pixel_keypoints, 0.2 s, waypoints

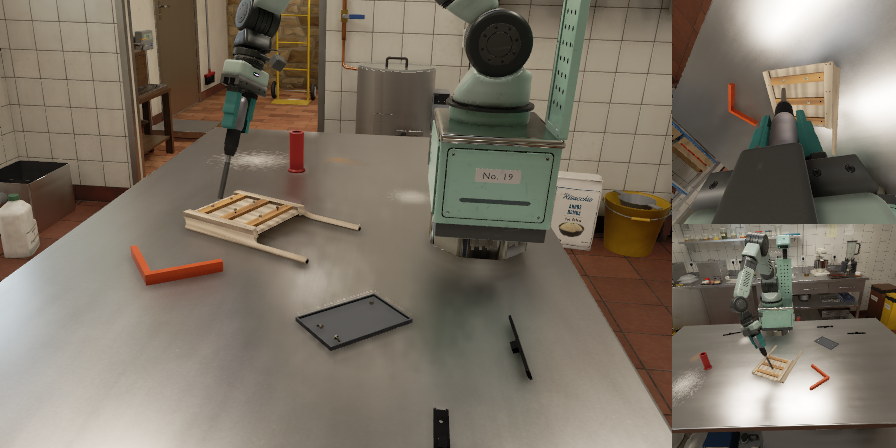R -207 -205 1261, -21 98 2, 48 8 87, 34. Camera 469, 3 -93 -36

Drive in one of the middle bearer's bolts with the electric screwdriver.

R392255412390351456398348432
